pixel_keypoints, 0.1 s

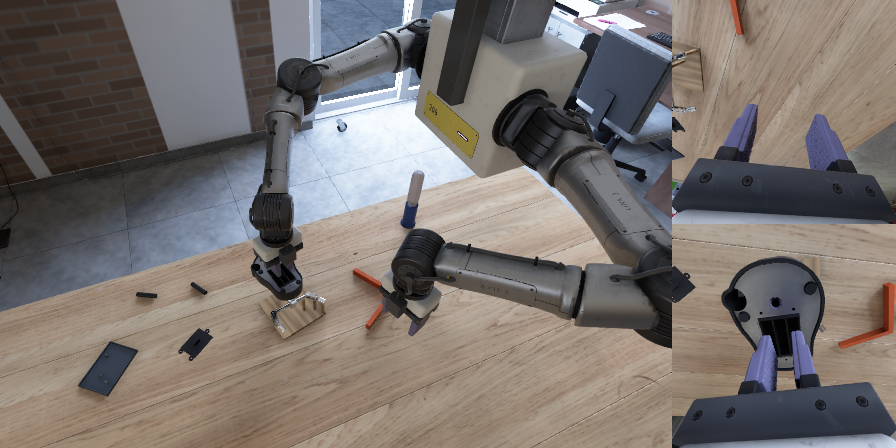R -127 93 925, -3 67 74, 78 -45 44, 20. L 129 172 773, -2 68 73, 68 55 -49, 55. Base. Camera 1701, 2 -68 -73

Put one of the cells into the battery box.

R442493501437553499451534508 L576579500
